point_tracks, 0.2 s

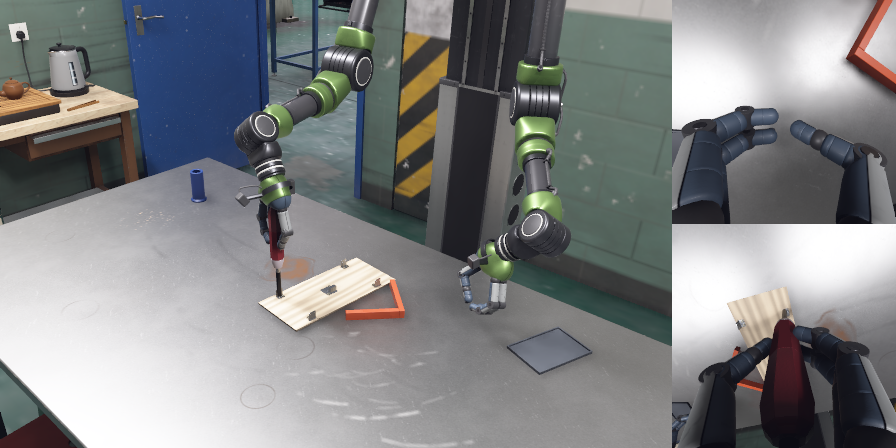R -130 34 1386, 0 89 47, -55 -39 74, 19, tips 0 -18 145, 12 18 146, -12 17 145. L 289 177 1351, -36 86 35, -48 -50 73, 12, tips 0 15 130, 12 -14 131, -12 -14 131. Base. Camera 836, 2 -89 -46
0: (273.5, 188.7, 1.330)
1: (280.3, 242.1, 1.372)
2: (271.8, 234.9, 1.400)
3: (0.000, -0.018, 0.145)
4: (0.012, 0.018, 0.146)
5: (-0.012, 0.017, 0.145)
10: (495.3, 258.2, 1.309)
11: (465.4, 301.2, 1.363)
12: (474.7, 309.9, 1.340)
13: (0.000, 0.015, 0.130)
14: (0.012, -0.014, 0.131)
15: (-0.012, -0.014, 0.131)
base: (0.000, 0.000, 0.000)

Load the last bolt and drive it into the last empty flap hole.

0: (272.8, 188.6, 1.329)
1: (277.9, 240.6, 1.377)
2: (272.7, 236.1, 1.394)
3: (0.000, 0.000, 0.137)
4: (0.012, 0.001, 0.139)
5: (-0.012, 0.000, 0.138)
10: (495.4, 258.2, 1.309)
11: (465.4, 301.2, 1.363)
12: (474.8, 309.9, 1.340)
15: (-0.012, -0.013, 0.131)
